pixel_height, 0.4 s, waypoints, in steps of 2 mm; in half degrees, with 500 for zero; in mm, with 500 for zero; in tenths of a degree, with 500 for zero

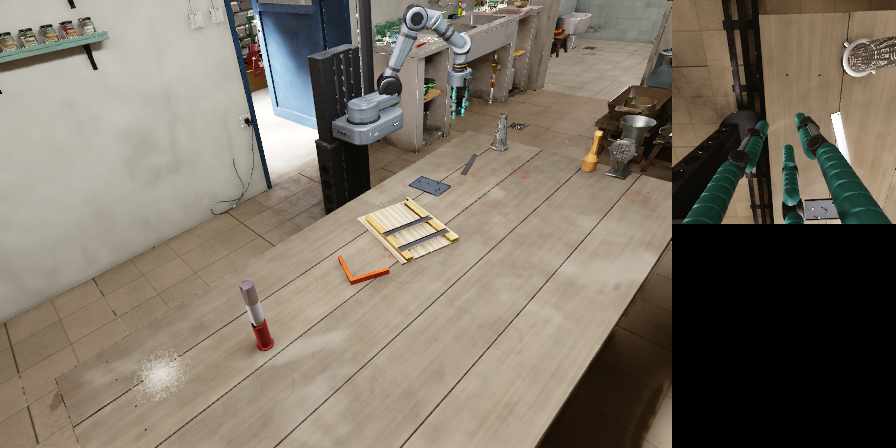R 492 730 1823, 0 100 0, 99 0 -11, 44. Base. Camera 1657, -6 58 81, 99 10 0

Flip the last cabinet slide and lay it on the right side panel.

R460126438500441500500 B500500500
